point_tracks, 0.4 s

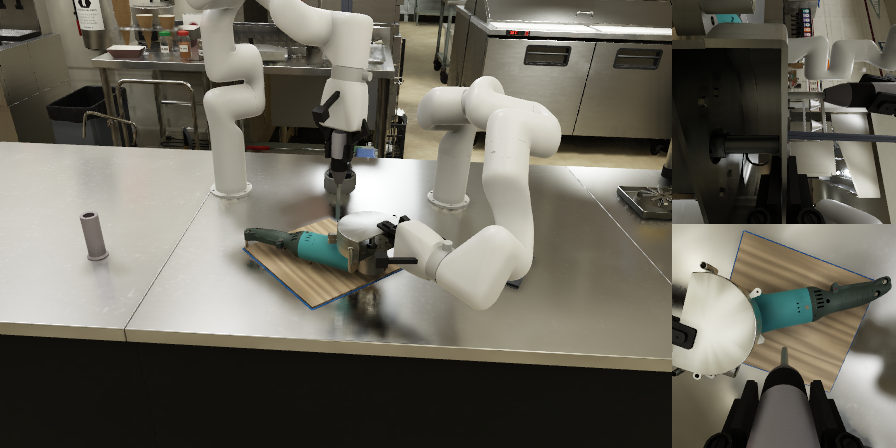R 8 -167 1144, -12 94 33, -84 -27 47, 38. L 115 13 1117, -59 -41 70, 3 -87 -49, 2. Camera 674, 3 -88 -48
0: (345.4, 93.4, 1.105)
1: (349.4, 150.8, 1.130)
2: (327.7, 145.5, 1.157)
10: (426.9, 253.9, 1.034)
11: (388.1, 224.6, 1.112)
12: (387.2, 233.4, 1.122)

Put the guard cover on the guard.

0: (345.4, 92.7, 1.104)
1: (342.3, 148.4, 1.138)
2: (334.8, 146.6, 1.148)
10: (426.9, 254.0, 1.034)
11: (388.2, 222.6, 1.109)
12: (387.0, 235.5, 1.125)
